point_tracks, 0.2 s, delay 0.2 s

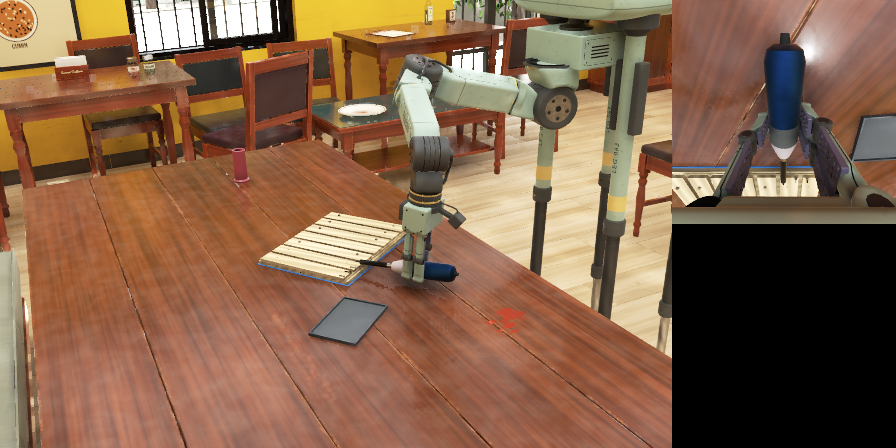R 169 88 1437, -3 90 43, -53 35 -77, 37. Base. Camera 690, -5 -92 -39
0: (422.4, 212.7, 1.385)
1: (423.3, 260.4, 1.459)
2: (411.2, 271.5, 1.416)
base: (0.000, 0.000, 0.000)

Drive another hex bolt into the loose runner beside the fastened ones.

0: (400.2, 188.4, 1.365)
1: (413.2, 243.1, 1.413)
2: (400.7, 249.5, 1.387)
